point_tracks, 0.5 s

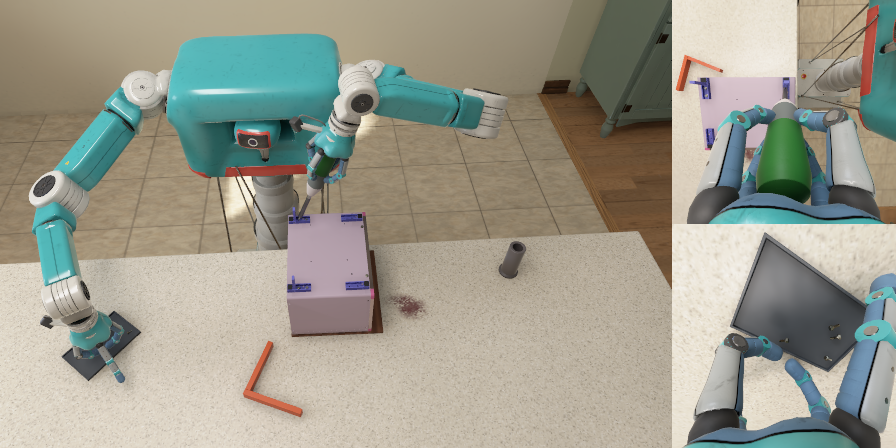R -515 280 1157, 1 65 76, 78 -48 40, 9, tips 0 -11 111, 96 0 108, 0 11 111, -95 0 110. L -31 -110 1102, -34 62 70, -69 -67 26, 28, tips 0 23 122, 21 0 123, 0 -18 122, -21 0 122. Base. Camera 1088, -1 -65 -76
0: (83.8, 321.2, 1.066)
1: (97.8, 352.3, 1.151)
2: (110.3, 344.8, 1.163)
3: (0.000, -0.011, 0.111)
4: (0.096, 0.000, 0.108)
5: (0.000, 0.011, 0.111)
6: (-0.095, 0.000, 0.110)
10: (339.9, 128.7, 1.018)
11: (312.5, 163.9, 1.108)
12: (328.0, 178.5, 1.096)
13: (0.000, 0.023, 0.122)
14: (0.021, 0.000, 0.123)
15: (0.000, -0.018, 0.122)
16: (-0.021, 0.000, 0.122)
base: (0.000, 0.000, 0.000)

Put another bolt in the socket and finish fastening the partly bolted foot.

0: (83.8, 321.2, 1.066)
1: (97.7, 352.3, 1.151)
2: (110.4, 344.7, 1.163)
3: (0.000, -0.012, 0.111)
4: (0.097, 0.000, 0.108)
5: (0.000, 0.012, 0.111)
6: (-0.097, 0.000, 0.108)
10: (338.4, 131.2, 1.023)
11: (313.5, 168.2, 1.111)
12: (324.3, 178.4, 1.103)
13: (0.000, -0.001, 0.108)
14: (-0.019, -0.004, 0.093)
15: (-0.001, 0.020, 0.092)
16: (0.018, -0.004, 0.092)
